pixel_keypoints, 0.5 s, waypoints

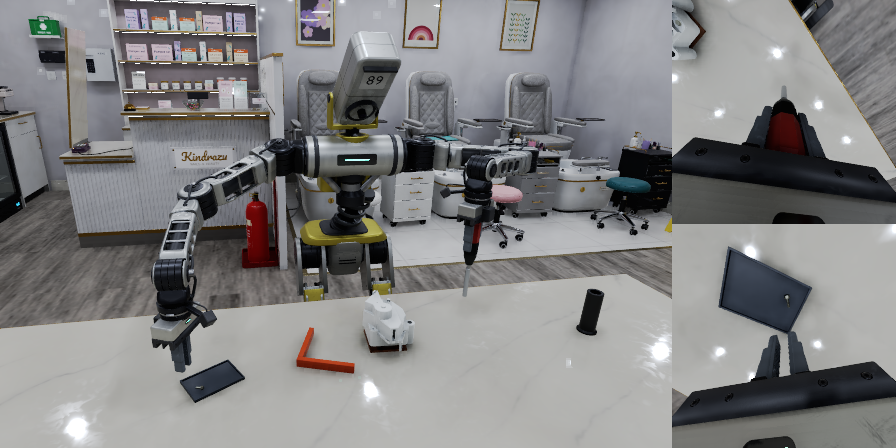R -324 294 917, -1 94 34, -23 33 -92, 13. L 363 56 1161, -2 94 34, 68 -24 69, 33. Base. Camera 645, 1 -94 -34

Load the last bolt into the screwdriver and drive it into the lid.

R353657485361724483355736489 L639465500637525497630532503 B500500500
